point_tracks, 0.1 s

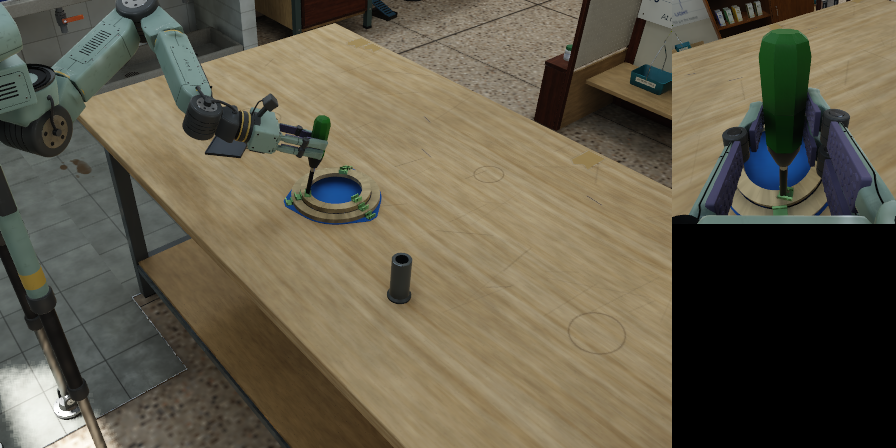R -46 -176 1437, 91 15 40, 19 69 -69, 33. Base. Camera 927, 0 -78 -62
0: (260.8, 129.7, 1.389)
1: (311.7, 133.8, 1.455)
2: (315.8, 148.9, 1.418)
base: (0.000, 0.000, 0.000)

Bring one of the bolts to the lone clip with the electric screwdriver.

0: (261.5, 127.9, 1.392)
1: (312.6, 134.5, 1.454)
2: (315.7, 145.6, 1.425)
